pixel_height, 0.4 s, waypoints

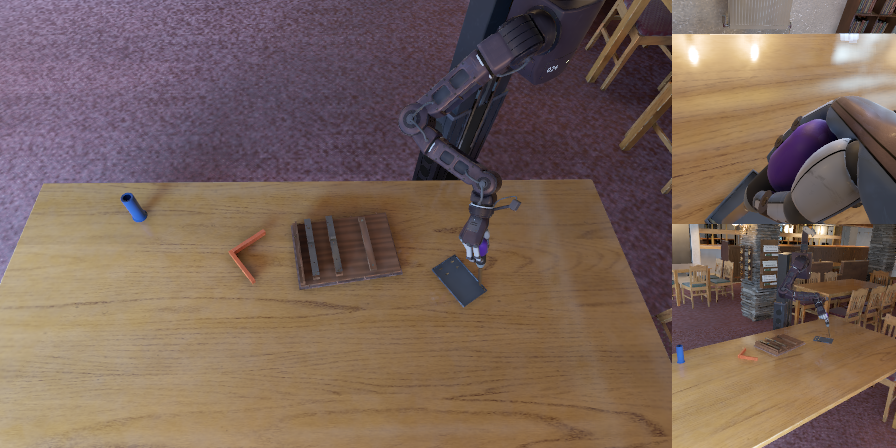R 418 1018 531, 37 88 -30, -67 3 -74, 22, tips 14 20 105, 20 53 104, 6 56 104, -8 36 47, -18 35 43. Base. Camera 1180, 1 85 52, 100 -2 0

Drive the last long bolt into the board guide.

R470250153495524477485t500517495i499493498m499492496r500500500l500500500 B500500500
